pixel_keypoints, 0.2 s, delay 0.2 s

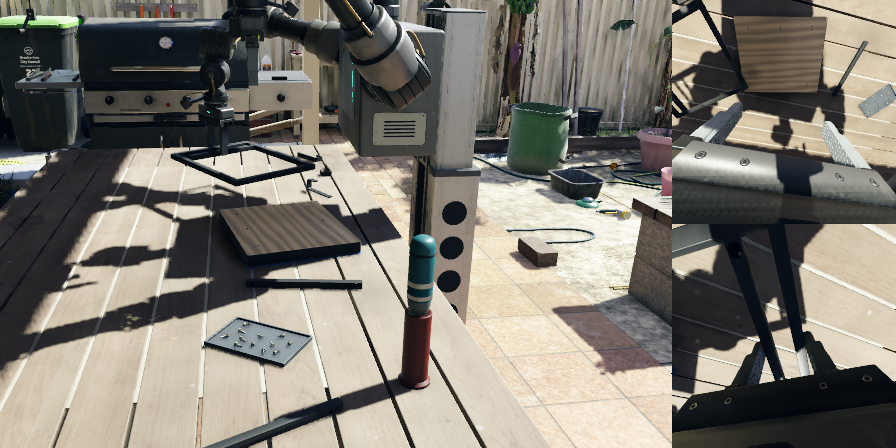R -332 -211 1815, -3 93 36, -68 -29 68, 53. L -172 -309 1350, -1 94 34, 13 34 -93, 110. Base. Camera 543, 2 -94 -34

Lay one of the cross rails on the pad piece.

R394330464402400464390393464 L415188500 B500500500
